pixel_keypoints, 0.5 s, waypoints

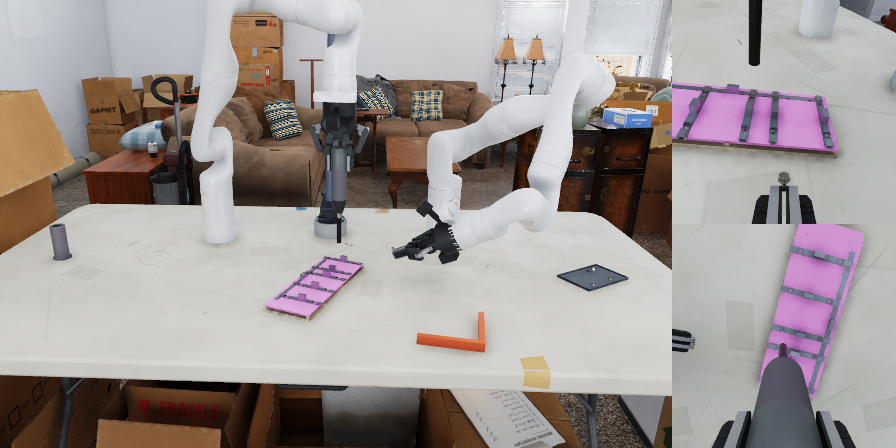R 7 -146 1251, -1 94 34, -98 -7 17, 38. L 158 64 1286, -78 30 55, 42 -41 81, 2. Camera 585, 0 -94 -33

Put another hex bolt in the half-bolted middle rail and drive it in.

R503324500513404500492402499 L567541511522545505520548510
